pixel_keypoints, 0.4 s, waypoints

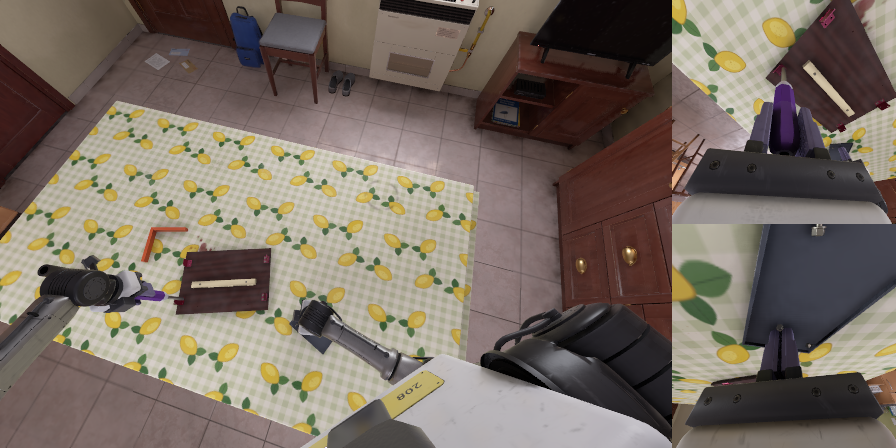R -103 306 798, -29 32 90, -11 93 -36, 2. L -525 189 648, 0 35 94, 81 -54 21, 29. Base. Camera 875, 0 -36 -93

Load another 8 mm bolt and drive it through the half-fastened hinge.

R475639502469634500469639504 L269597509312601503304607512 B500500500
